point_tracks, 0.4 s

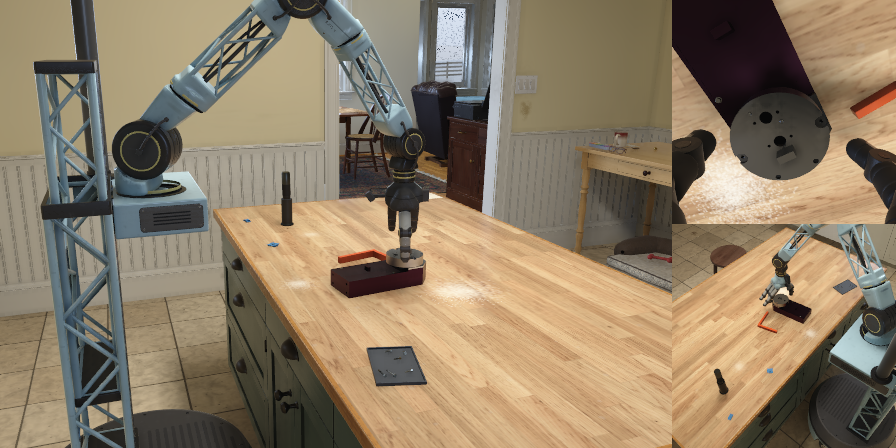R 184 55 1692, 3 96 28, 6 -28 96, 121, tips 0 -75 176, 30 125 157, 0 69 178, -30 121 161. Camera 1362, 0 -96 -26
0: (403.1, 200.5, 1.659)
1: (404.1, 251.9, 1.625)
2: (402.0, 235.7, 1.760)
3: (0.000, -0.075, 0.176)
4: (0.030, 0.125, 0.157)
5: (0.000, 0.069, 0.178)
6: (-0.030, 0.121, 0.161)

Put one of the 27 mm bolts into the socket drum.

0: (403.5, 190.2, 1.652)
1: (404.5, 241.5, 1.619)
2: (402.4, 226.3, 1.752)
3: (0.000, -0.073, 0.176)
6: (-0.030, 0.126, 0.156)
